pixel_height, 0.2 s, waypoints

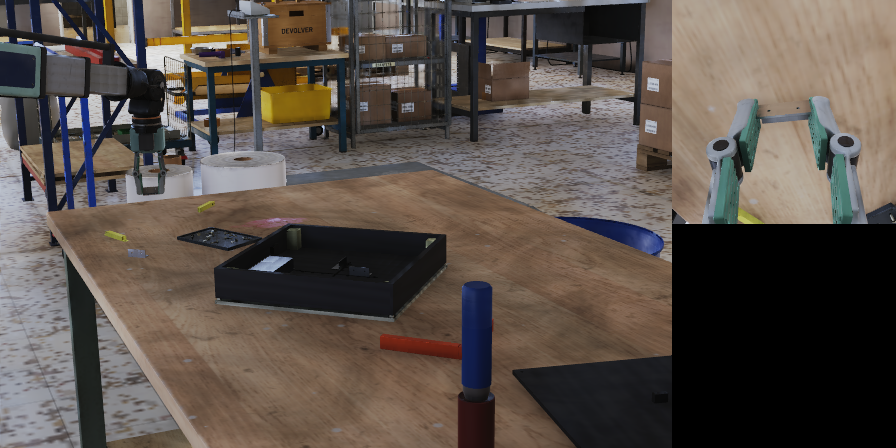R -424 523 2427, -1 100 1, 100 1 9, 35. Base. Camera 583, -1 25 97, 100 2 0

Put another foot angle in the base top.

R158176090500477500490
